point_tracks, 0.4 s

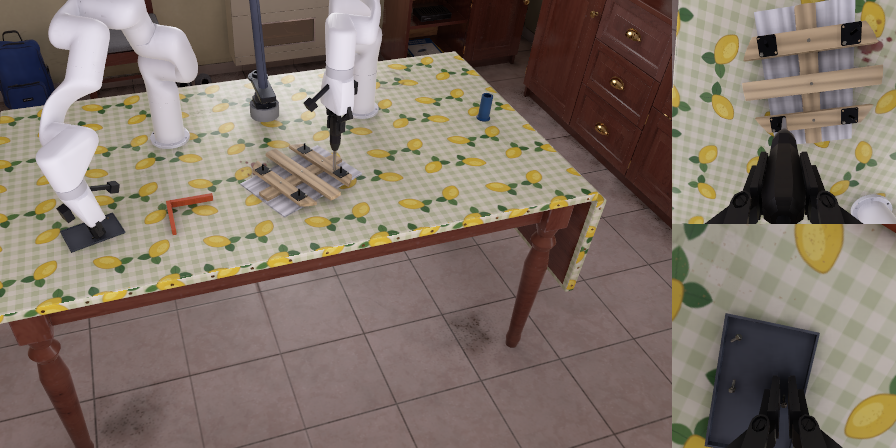R -640 12 1758, 12 65 75, 72 46 -52, 8. L 1 -288 1868, -6 78 63, -59 -53 61, 31. Camera 1961, 3 -76 -65
0: (76.4, 196.7, 1.668)
1: (92.2, 224.9, 1.765)
2: (97.8, 229.8, 1.751)
10: (337.9, 82.9, 1.793)
11: (330.0, 117.6, 1.884)
12: (340.7, 125.5, 1.853)

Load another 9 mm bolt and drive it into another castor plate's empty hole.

0: (76.6, 197.7, 1.670)
1: (92.3, 225.7, 1.767)
2: (98.1, 230.8, 1.752)
10: (337.9, 83.7, 1.793)
11: (333.3, 120.8, 1.874)
12: (337.5, 123.8, 1.862)
